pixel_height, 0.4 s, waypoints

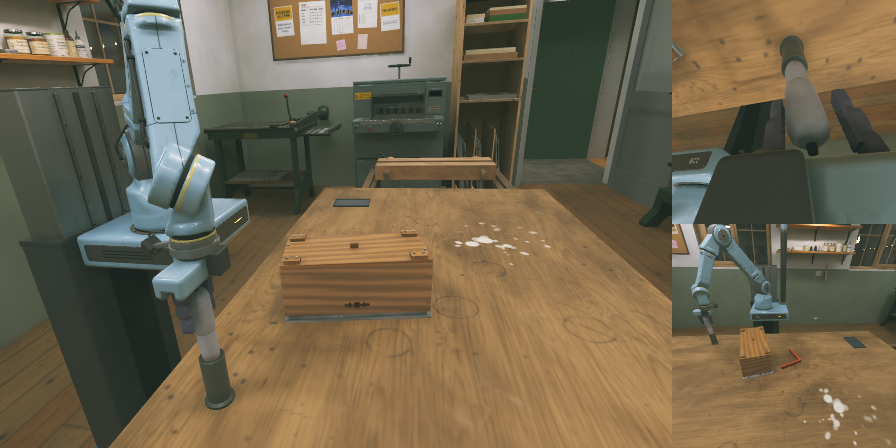R -213 309 496, 0 100 0, -20 0 -98, 47. Base. Camera 479, -2 35 94, 100 5 0

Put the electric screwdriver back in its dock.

R206299175500500500499 B500500500
